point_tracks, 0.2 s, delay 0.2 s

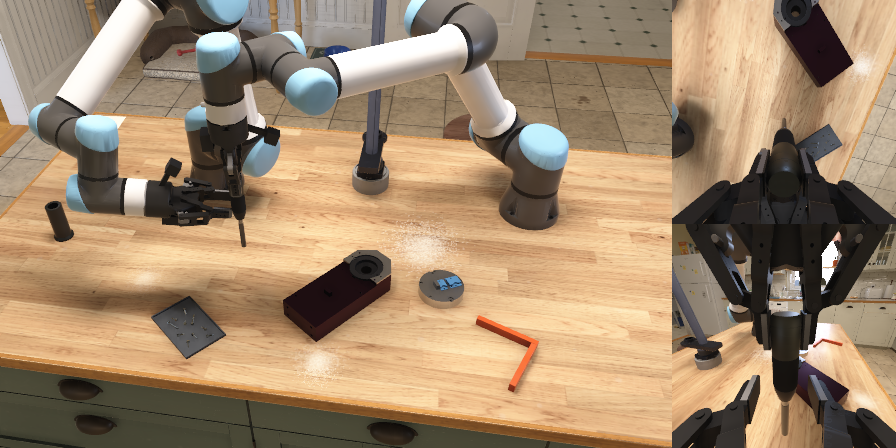R -236 -42 1303, 98 7 18, 10 63 -77, 52. L -202 -87 1267, 1 77 64, 9 63 -77, 30. Camera 1025, -1 -77 -64
0: (160.9, 198.5, 1.281)
1: (221.4, 192.4, 1.330)
2: (220.1, 213.6, 1.275)
10: (227.3, 127.9, 1.191)
11: (234.2, 187.0, 1.248)
12: (234.9, 172.5, 1.287)

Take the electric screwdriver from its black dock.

0: (142.2, 213.4, 1.247)
1: (201.3, 211.3, 1.314)
2: (202.9, 230.1, 1.282)
10: (264.8, 112.9, 1.183)
11: (269.3, 168.7, 1.251)
12: (269.7, 163.0, 1.267)
